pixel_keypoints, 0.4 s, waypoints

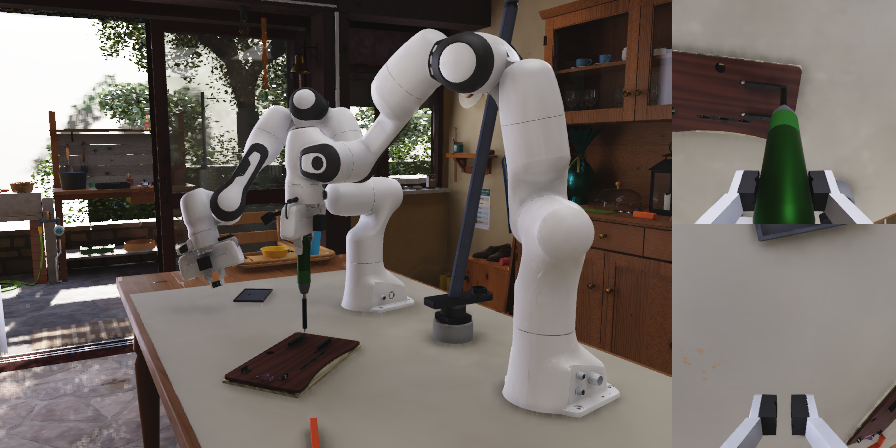R -354 175 1715, 29 95 -7, 91 -30 -28, 9. L -79 57 1390, -1 99 15, 33 -13 94, 33. Camera 487, -1 -99 -14

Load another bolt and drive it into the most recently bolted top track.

R392527540391584544403582552 L467459500469532489465534511
